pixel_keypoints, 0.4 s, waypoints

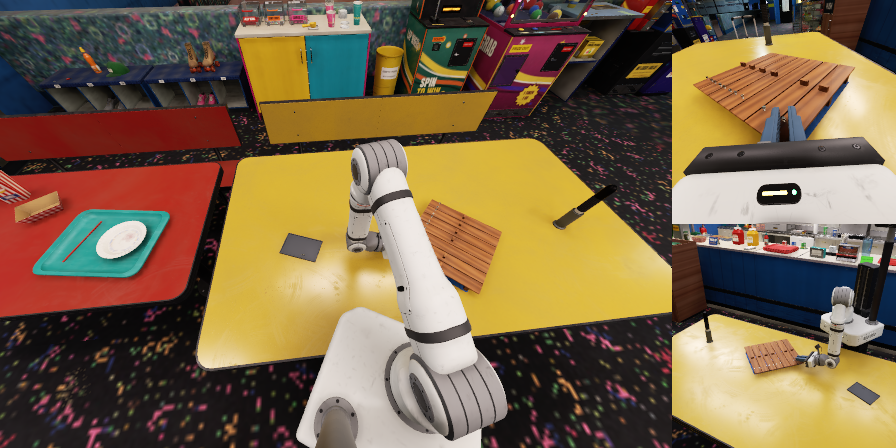R 286 79 841, 96 10 25, 7 81 -58, 11. Base. Head 22 55. Camera 785, 0 -57 -82

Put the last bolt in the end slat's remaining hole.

R521508407544520450545526459 B500500500 E500500
